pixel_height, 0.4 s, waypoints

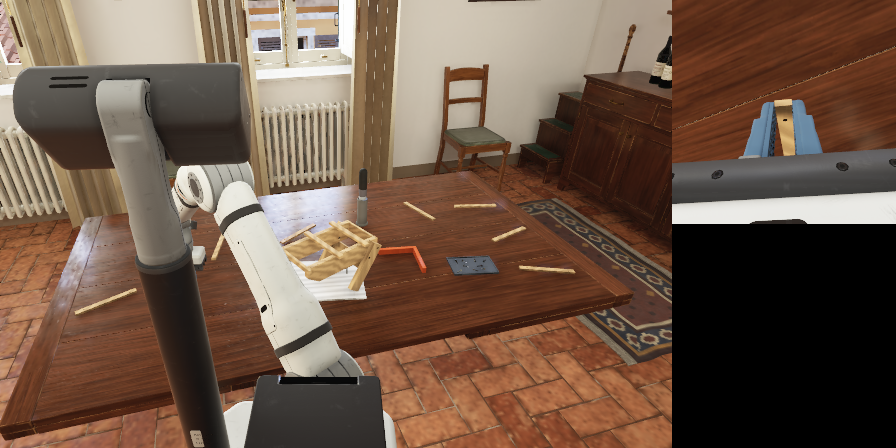R -403 761 969, 0 100 7, 100 0 -1, 15. Base. Camera 874, 0 50 86, 100 0 0

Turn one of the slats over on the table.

R193275149534536494497
